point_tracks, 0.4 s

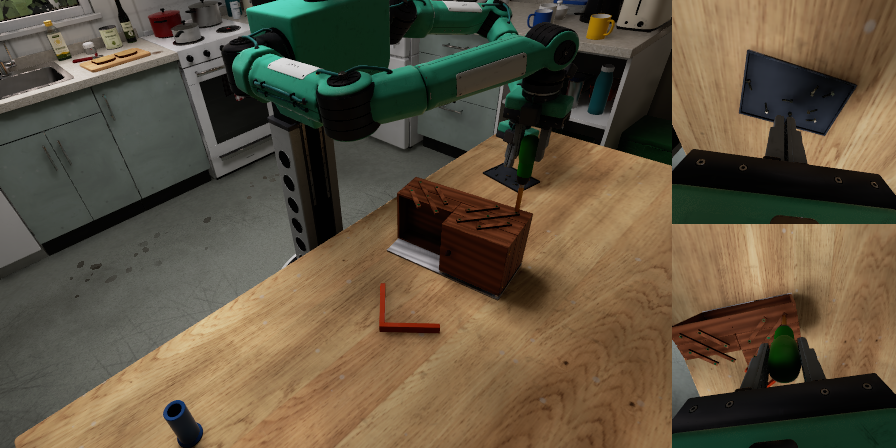R 397 -149 874, 10 79 61, 75 34 -57, 34. L 547 -194 1341, -3 83 56, 60 46 -65, 2. Base. Camera 1544, -10 -78 -61
0: (538.7, 94.5, 0.801)
1: (514.6, 147.9, 0.890)
2: (541.1, 154.2, 0.859)
10: (518.4, 125.3, 1.274)
11: (510.9, 162.9, 1.334)
12: (505.0, 160.3, 1.348)
base: (0.000, 0.000, 0.000)

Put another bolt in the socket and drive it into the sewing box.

0: (539.0, 96.8, 0.804)
1: (522.7, 151.7, 0.882)
2: (532.6, 154.2, 0.871)
10: (529.0, 127.2, 1.220)
11: (512.3, 166.8, 1.263)
12: (506.8, 164.0, 1.277)
